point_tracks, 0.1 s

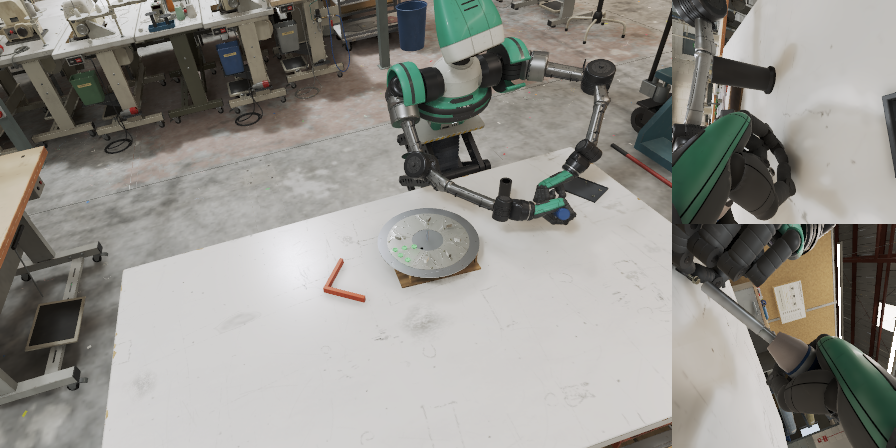R 719 6 1400, 74 67 -1, 66 -74 -12, 0, tips 35 64 103, 20 37 69, 5 36 69, -9 32 64, -22 30 62. L 705 -47 1541, 0 98 18, 97 4 -24, 0, tips 17 -39 106, 19 -52 108, 7 -45 63, -11 -43 56, -22 -42 51. Base. Camera 1064, -13 -74 -66
0: (542.6, 198.3, 1.401)
1: (569.8, 227.3, 1.401)
2: (574.6, 222.4, 1.399)
3: (0.035, 0.064, 0.103)
4: (0.020, 0.037, 0.069)
5: (0.005, 0.036, 0.069)
6: (-0.009, 0.032, 0.064)
7: (-0.022, 0.030, 0.062)
10: (549.2, 172.9, 1.519)
11: (549.7, 209.1, 1.538)
12: (543.2, 208.9, 1.543)
13: (0.017, -0.039, 0.106)
14: (0.019, -0.052, 0.108)
15: (0.007, -0.045, 0.063)
16: (-0.011, -0.043, 0.056)
17: (-0.022, -0.042, 0.051)
base: (0.000, 0.000, 0.000)

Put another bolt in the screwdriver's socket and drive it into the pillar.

0: (542.7, 198.1, 1.400)
1: (569.7, 227.1, 1.401)
2: (574.5, 222.2, 1.398)
3: (0.034, 0.066, 0.102)
4: (0.021, 0.043, 0.056)
5: (0.006, 0.043, 0.057)
6: (-0.010, 0.042, 0.054)
7: (-0.022, 0.039, 0.048)
10: (549.1, 172.8, 1.520)
11: (549.6, 209.0, 1.539)
12: (543.1, 208.8, 1.544)
13: (0.018, -0.045, 0.103)
14: (0.020, -0.045, 0.103)
